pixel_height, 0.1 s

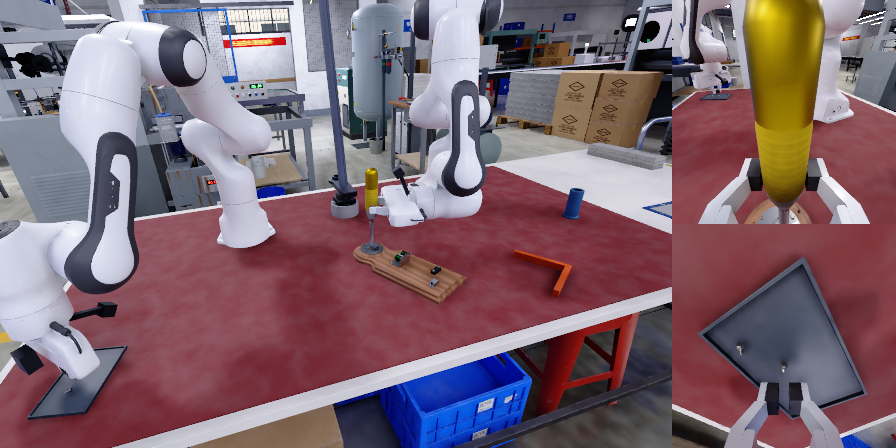R -520 485 443, 0 100 0, 88 0 -47, 8. L 80 368 848, -100 -1 -2, -2 0 100, 33. Camera 519, -2 44 90, 100 6 0

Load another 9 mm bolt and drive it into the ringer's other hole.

R068367034500502500501 L372205151500500500467
